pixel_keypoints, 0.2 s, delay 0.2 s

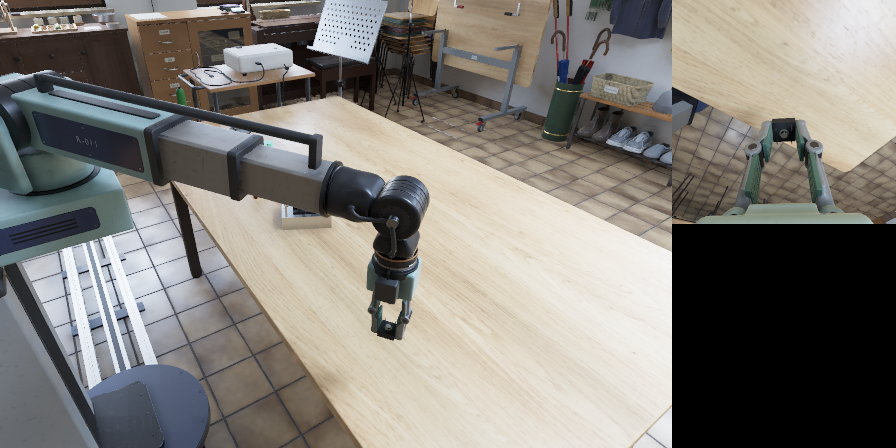R 87 168 715, -1 84 54, 93 21 -32, 28. Base. Camera 1428, 1 -84 -55

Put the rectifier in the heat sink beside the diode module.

R531486575519565569537576569
